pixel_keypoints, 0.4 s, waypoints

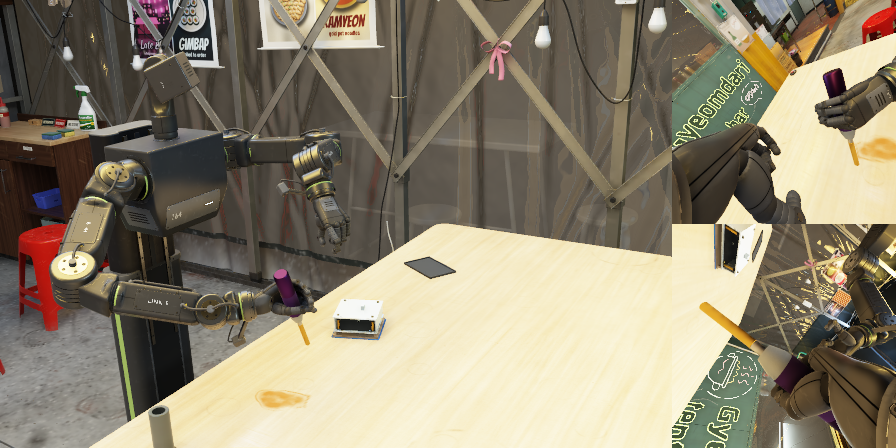R -52 174 1474, 90 25 -35, 43 -61 67, 0, tips 14 41 101, 19 42 105, 5 37 102, -11 38 102, -23 48 91. L -15 59 1566, 5 95 31, -44 -26 86, 31, tips 13 -9 91, 13 -69 92, 5 -37 63, -8 -33 55, -18 -33 50. Base. Camera 837, -5 -95 -31

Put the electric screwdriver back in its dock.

R424599500471630499477617502t496525484i496475486m499496497r500500500l500500500 L489460501488533499496543502t500500500i500500500m500500500r500500499l500500499 B499432499
